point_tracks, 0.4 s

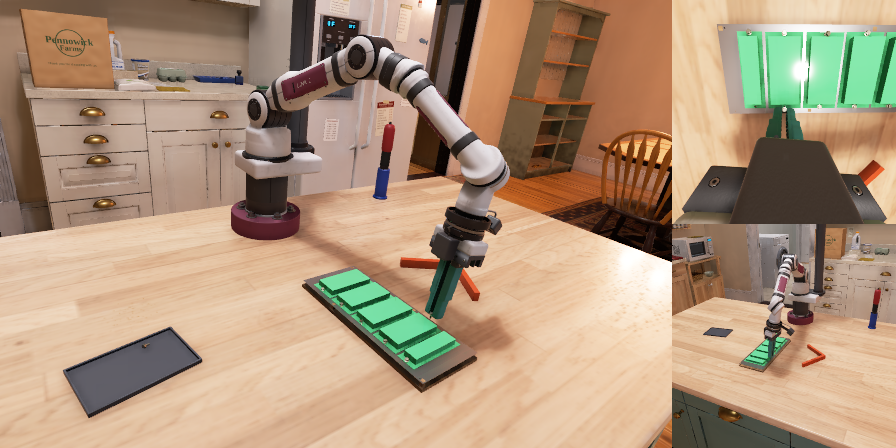R 168 143 697, -23 92 31, -51 -38 77, 6. Camera 431, 9 -92 -39
0: (457.5, 242.9, 0.660)
1: (440.0, 311.9, 0.687)
2: (429.2, 303.5, 0.707)

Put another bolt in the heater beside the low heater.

0: (456.2, 247.6, 0.663)
1: (437.6, 315.0, 0.693)
2: (429.4, 308.5, 0.708)
